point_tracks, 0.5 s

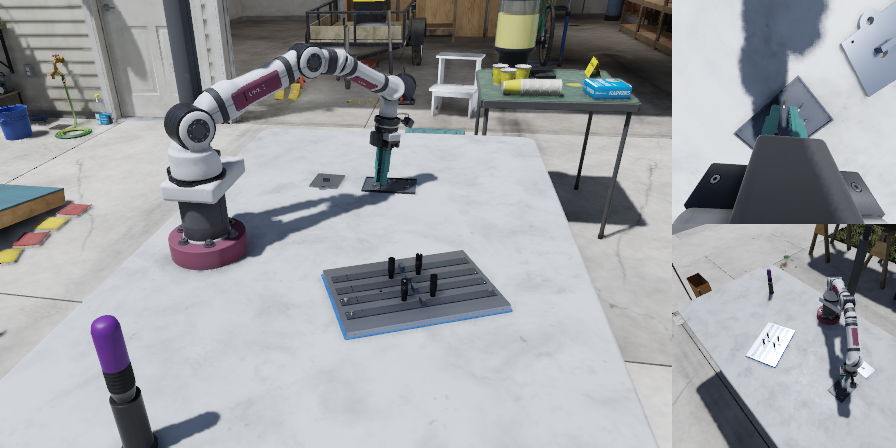R 123 -125 1451, -8 91 40, -53 -38 76, 14. Camera 1355, -3 -89 -46
0: (384.4, 135.4, 1.403)
1: (383.2, 179.8, 1.439)
2: (375.9, 176.0, 1.464)

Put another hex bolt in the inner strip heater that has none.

0: (384.4, 138.9, 1.407)
1: (382.9, 183.0, 1.444)
2: (376.1, 179.3, 1.468)
